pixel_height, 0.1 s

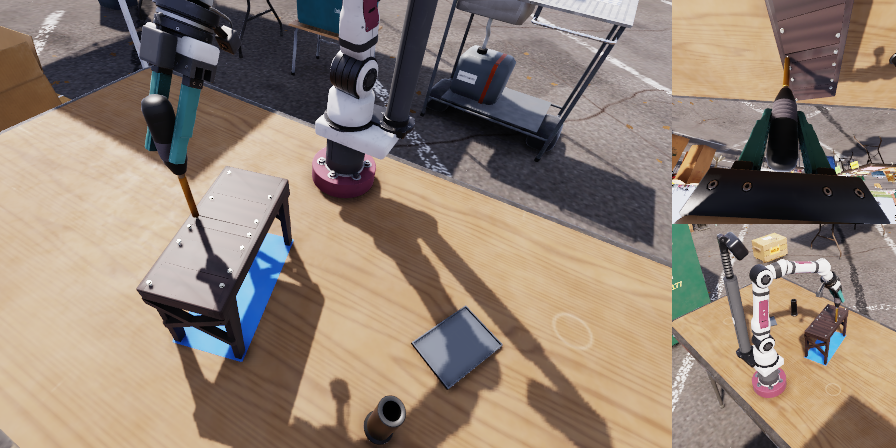R -205 286 365, -27 86 -44, 85 0 -53, 35. Camera 619, 5 76 65, 100 -7 0

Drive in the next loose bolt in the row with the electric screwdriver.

R166150328501500500466
